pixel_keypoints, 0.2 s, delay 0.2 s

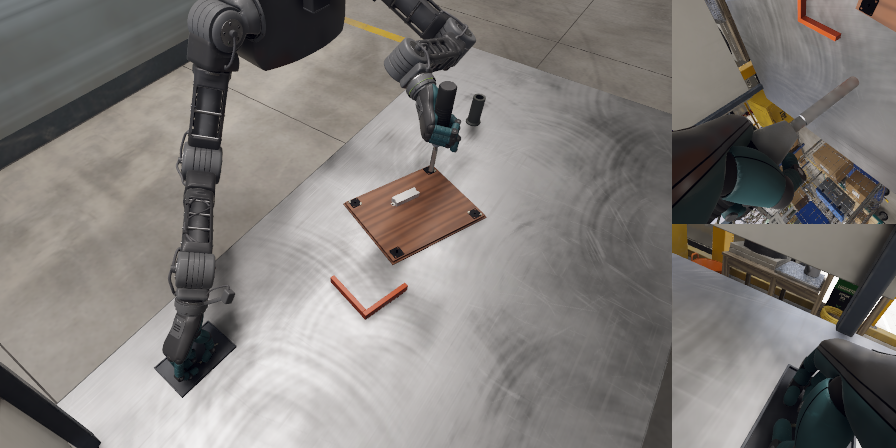R -286 305 999, 21 73 65, -57 64 -53, 7, tips 17 31 106, 18 63 108, 7 43 74, -10 40 66. L 276 -176 987, 89 45 -10, 46 -84 29, 0, tips 37 -65 102, 20 -35 72, 5 -34 71, -9 -30 68. Base. Camera 962, 0 -65 -76

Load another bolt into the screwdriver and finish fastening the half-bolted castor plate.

R334654493366688501358709495t500500500i500500500m500500500r500500500 L578337499631369500627380500t497494496i502491484m500490482r499488481
